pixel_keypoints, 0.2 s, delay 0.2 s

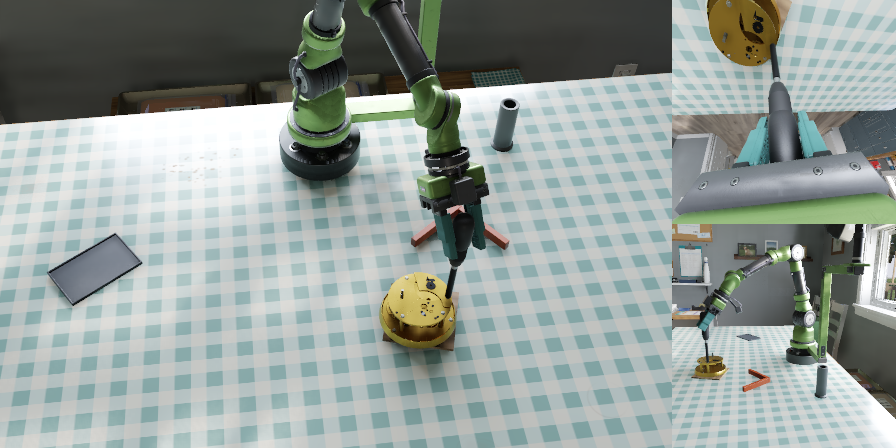R 200 33 1271, 23 93 27, 92 -30 25, 39. Camera 1974, 0 -65 -76

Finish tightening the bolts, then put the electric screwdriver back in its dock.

R612427504611542505639528503
